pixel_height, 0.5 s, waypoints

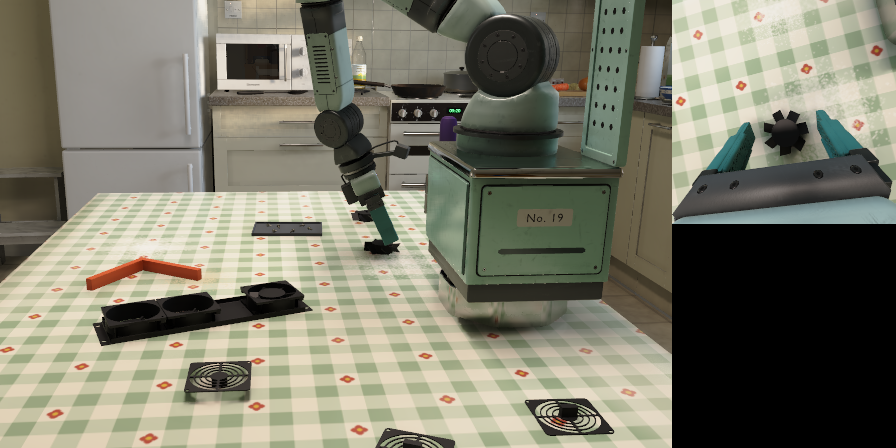R 102 353 1306, 42 91 1, 3 -1 -100, 87. Camera 400, 0 25 97, 100 -1 0

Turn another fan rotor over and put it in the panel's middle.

R385228049502502491501
